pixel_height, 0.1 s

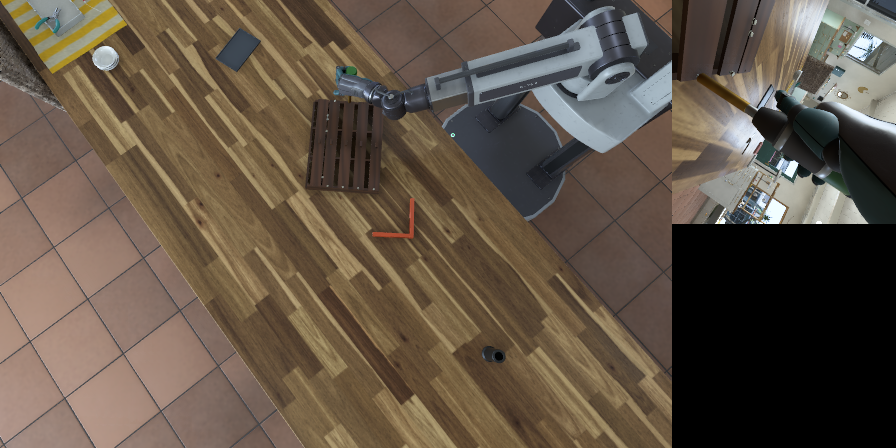R 12 1271 769, -15 28 95, -98 9 -19, 0, tips 64 97 78, 21 43 87, 5 34 82, -11 34 77, -28 41 73. Base. Camera 1434, -2 98 21, 100 2 0

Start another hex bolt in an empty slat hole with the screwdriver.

R345069164502501499500t501499501i500497494m500500492r500500494l500499498 B500500500
